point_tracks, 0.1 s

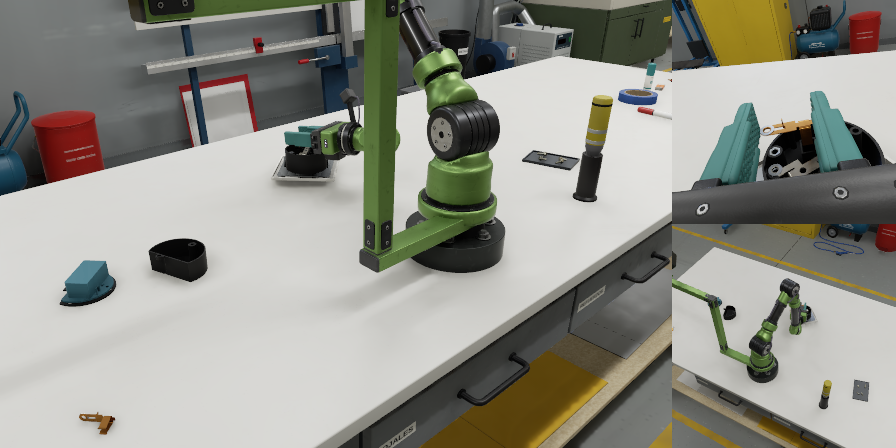R -86 -195 1322, -84 -13 52, 53 -36 77, 42. Camera 1269, -2 -90 -44
0: (342.3, 137.7, 1.259)
1: (287.9, 138.3, 1.298)
2: (304.2, 131.3, 1.346)

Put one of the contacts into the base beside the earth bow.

0: (342.3, 138.1, 1.260)
1: (288.3, 138.5, 1.299)
2: (303.9, 131.9, 1.345)
